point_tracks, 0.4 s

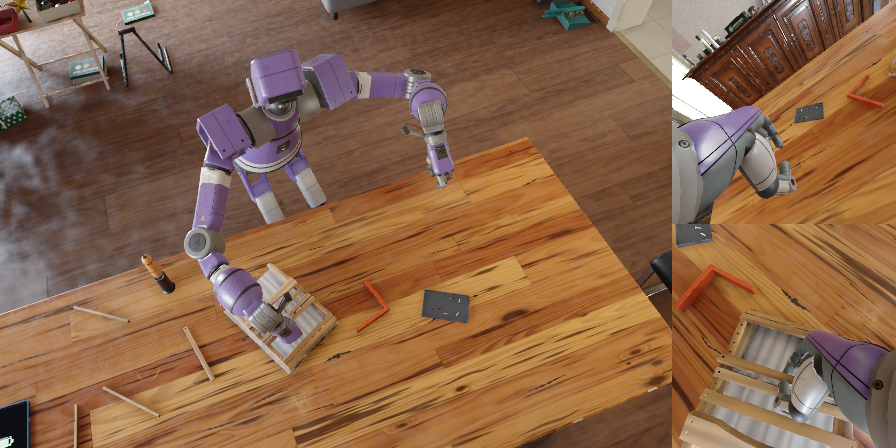R -144 303 1691, -10 -15 98, 59 78 18, 2, tips 17 34 106, 19 57 107, 6 45 63, -10 43 56. L 314 -135 1688, 7 53 84, -34 -78 52, 12, tips 17 -28 106, 18 -67 108, 6 -43 74, -10 -40 66. Base. Camera 2397, -7 -53 -84
0: (290.2, 332.3, 1.573)
1: (287.3, 316.4, 1.689)
2: (291.6, 321.7, 1.693)
3: (0.017, 0.034, 0.106)
4: (0.019, 0.057, 0.107)
5: (0.006, 0.045, 0.063)
6: (-0.010, 0.043, 0.056)
10: (438.2, 155.8, 1.587)
11: (432.4, 176.5, 1.697)
12: (436.9, 184.1, 1.680)
13: (0.017, -0.028, 0.106)
14: (0.018, -0.067, 0.108)
15: (0.006, -0.043, 0.074)
16: (-0.010, -0.040, 0.066)
base: (0.000, 0.000, 0.000)

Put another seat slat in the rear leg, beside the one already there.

0: (290.1, 332.3, 1.572)
1: (287.1, 316.4, 1.688)
2: (291.0, 321.1, 1.691)
3: (0.018, 0.039, 0.104)
4: (0.020, 0.051, 0.104)
6: (-0.010, 0.042, 0.057)
10: (438.2, 155.8, 1.587)
11: (432.4, 176.4, 1.697)
12: (436.9, 184.1, 1.680)
14: (0.017, -0.067, 0.108)
15: (0.006, -0.044, 0.075)
